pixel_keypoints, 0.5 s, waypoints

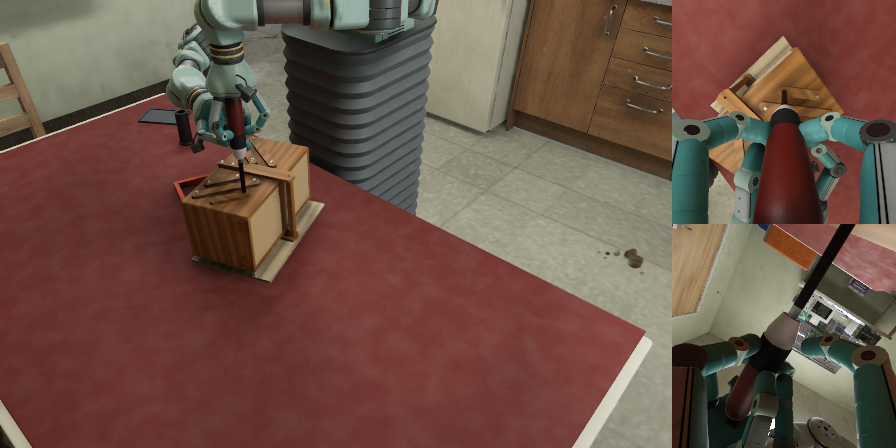R -193 -176 1102, 61 56 -56, 79 -37 49, 41, tips 0 -32 144, 23 13 143, -24 14 143. L -196 -178 1083, 1 81 58, -52 50 -69, 26, tips 0 22 132, 19 -10 131, -16 -9 132. Base. Camera 835, -1 -79 -61

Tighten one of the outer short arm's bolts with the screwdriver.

R378334498398378502417368495t500509499i489493498m511494498 L394280502396372507406362497t501484488i481514483m512506493 B500500500
